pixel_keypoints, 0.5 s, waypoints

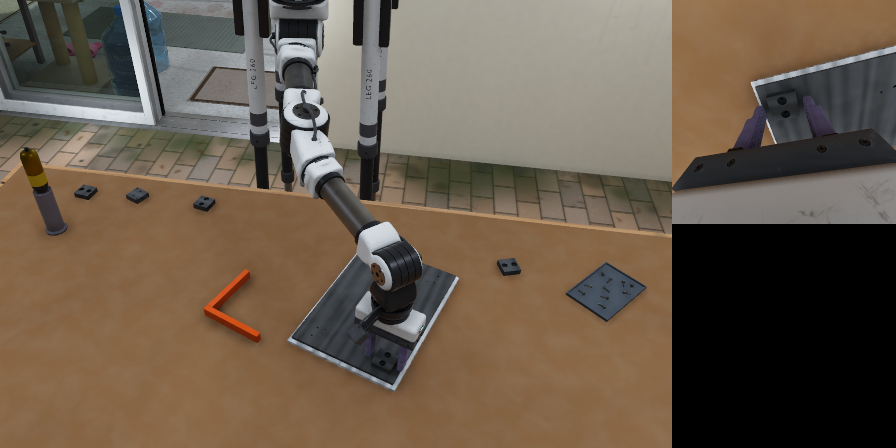R 90 236 1080, -2 76 65, -87 -33 37, 52. Base. Camera 1671, 1 -77 -64

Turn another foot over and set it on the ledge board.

R480540563491608576455596553 B500500500
